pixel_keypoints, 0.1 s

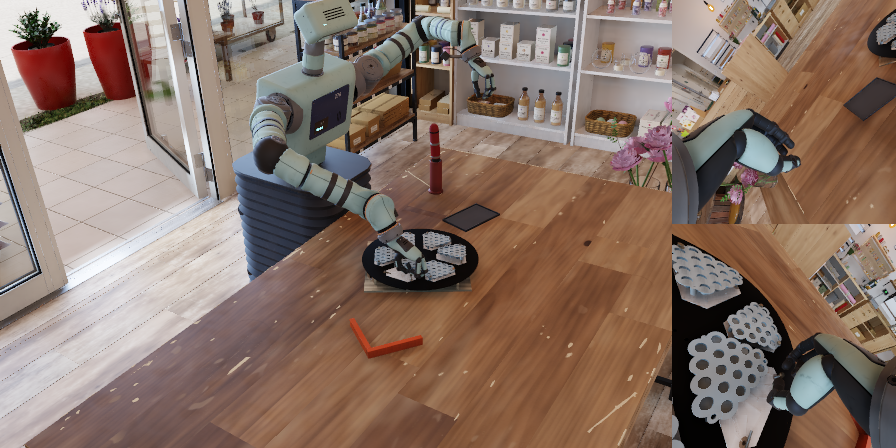R 190 133 1747, 4 86 51, 79 28 -54, 8, tips 14 25 90, 15 54 92, 5 36 62. L 457 -403 2151, 7 87 48, -68 -31 67, 10, tips 13 -27 105, 18 -51 105, 3 -50 105. Base. Camera 1007, -7 -87 -48

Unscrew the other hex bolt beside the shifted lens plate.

R574517499570572502578581496t500501500i500500500m500500500 L645250500641305498647308501t500500500i500500500m500500500 B500500500
